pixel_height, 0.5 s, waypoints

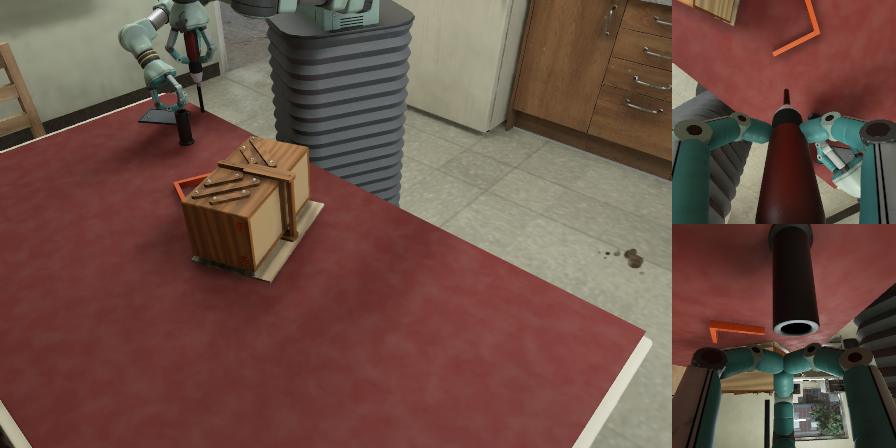R -461 709 1481, 54 72 -44, 83 -37 41, 0, tips 0 -8 131, 7 3 131, -7 4 131. L -360 521 1357, 0 100 -2, -85 -1 -53, 25, tips 0 22 132, 18 -9 131, -17 -8 131. Base. Camera 835, 0 61 79, 100 1 0

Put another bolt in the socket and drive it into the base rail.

R193113145515541439500t500501499i497499499m503498498 L195060315500500500485t500484489i481514484m515509489 B500500500
